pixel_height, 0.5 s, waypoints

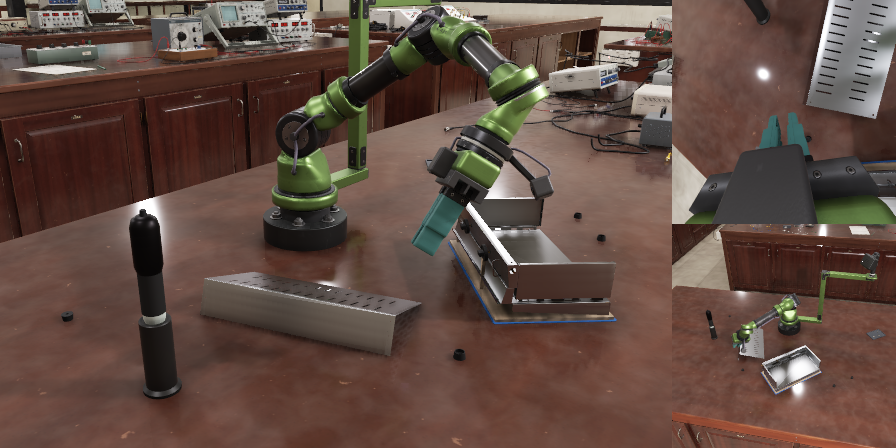R 116 307 748, -51 83 -21, 0 25 97, 14. Camera 479, 0 35 94, 100 0 0

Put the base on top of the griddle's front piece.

R423312066493549520500
